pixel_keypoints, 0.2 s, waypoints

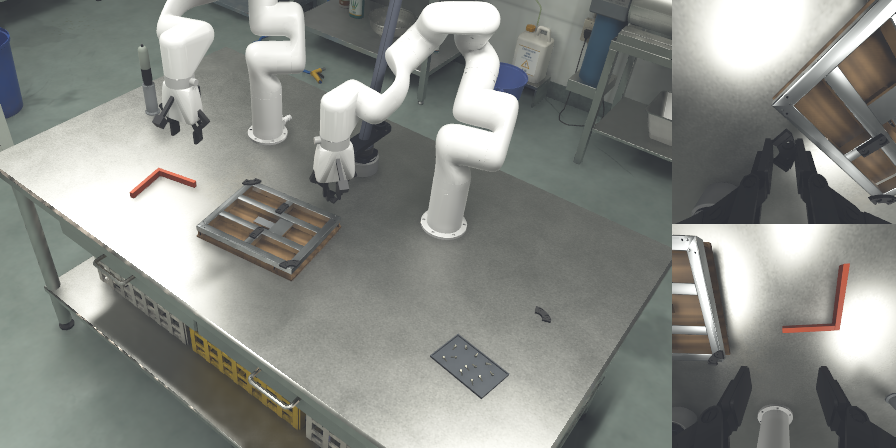R -401 -247 1840, -4 75 66, -87 -34 34, 68. L -8 -89 1810, -3 75 66, -97 14 -21, 23. Camera 1989, 3 -75 -66

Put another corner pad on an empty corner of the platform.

L498402498491458499503456498
